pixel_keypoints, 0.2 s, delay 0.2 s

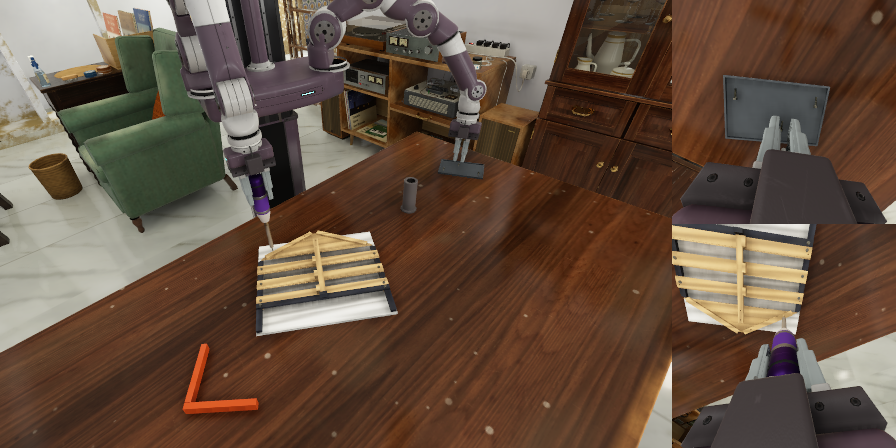R -176 -66 820, 8 79 61, -89 33 -31, 35. L 429 -232 1241, -2 87 50, -91 -23 36, 14. Base. Camera 1423, -5 -78 -63

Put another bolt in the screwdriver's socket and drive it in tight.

R411387503427456496419459509 L628348500 B500500500
